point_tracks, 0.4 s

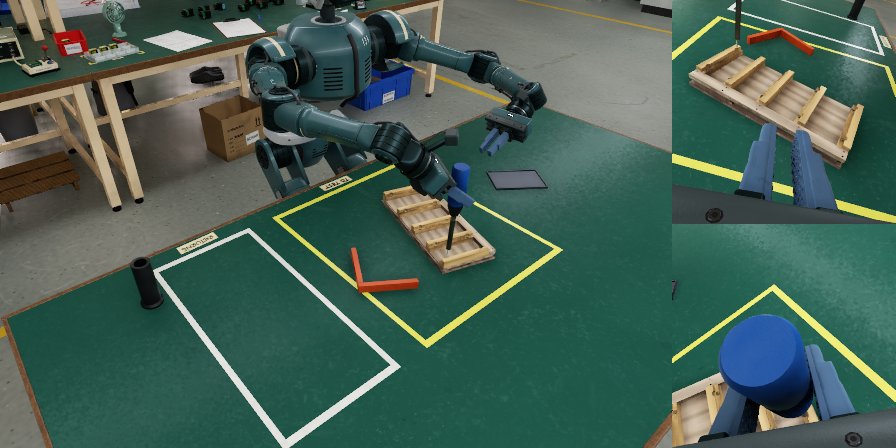R 263 -60 1038, 77 43 47, 15 59 -79, 35. L 393 -194 1300, -65 72 -25, -69 -43 58, 14. Base. Camera 1535, -1 -80 -60
0: (422.4, 165.8, 0.982)
1: (457.9, 187.0, 1.060)
2: (467.2, 201.5, 1.016)
10: (512.8, 117.5, 1.330)
11: (481.0, 146.0, 1.310)
12: (492.4, 150.5, 1.290)
base: (0.000, 0.000, 0.000)

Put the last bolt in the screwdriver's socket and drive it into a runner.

0: (422.1, 166.2, 0.984)
1: (460.4, 191.7, 1.048)
2: (464.0, 197.3, 1.031)
10: (512.7, 117.3, 1.330)
11: (480.9, 145.9, 1.310)
12: (492.3, 150.3, 1.291)
